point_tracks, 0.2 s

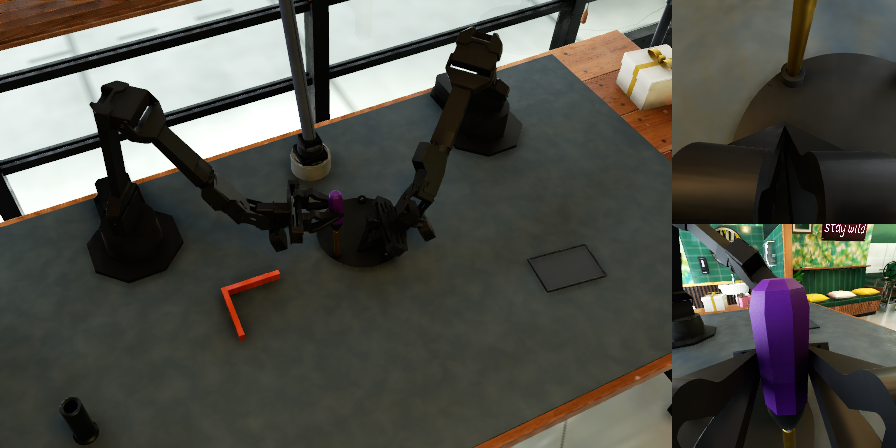R 2 -28 1544, 99 0 15, 10 75 -66, 30. L 60 58 1652, -60 61 51, -20 -74 64, 0. Camera 1310, 0 -65 -76
0: (279.4, 209.6, 1.526)
1: (335.0, 201.2, 1.560)
2: (337.4, 218.5, 1.528)
10: (396.0, 215.9, 1.590)
11: (360.7, 245.1, 1.658)
12: (362.7, 251.9, 1.646)

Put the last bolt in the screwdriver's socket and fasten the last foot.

0: (279.4, 209.6, 1.526)
1: (335.2, 202.9, 1.557)
2: (337.1, 216.7, 1.531)
10: (396.0, 215.9, 1.590)
11: (360.8, 245.1, 1.658)
12: (362.8, 251.9, 1.646)
